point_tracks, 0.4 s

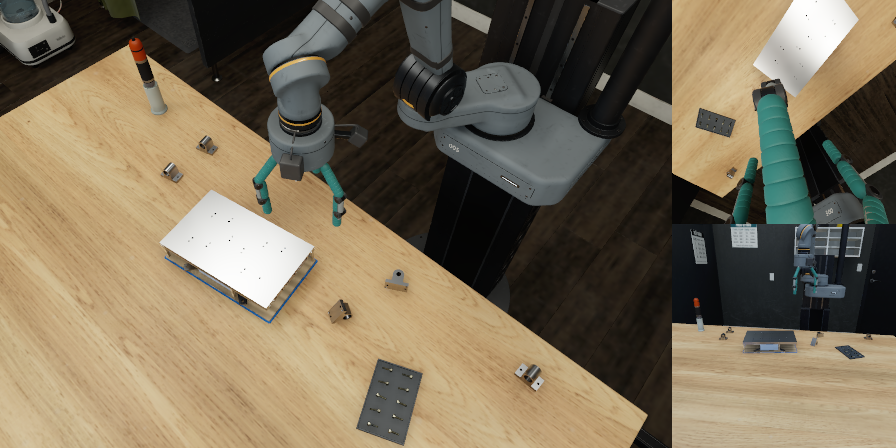R -52 -41 953, 0 56 83, -74 -55 38, 128. Base. Camera 1080, 0 -56 -83
0: (302.5, 155.4, 0.854)
1: (336.7, 223.2, 0.925)
2: (277.2, 178.6, 0.981)
base: (0.000, 0.000, 0.000)

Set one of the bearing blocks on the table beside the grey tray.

0: (303.8, 173.6, 0.892)
1: (336.6, 237.5, 0.963)
2: (279.2, 193.8, 1.019)
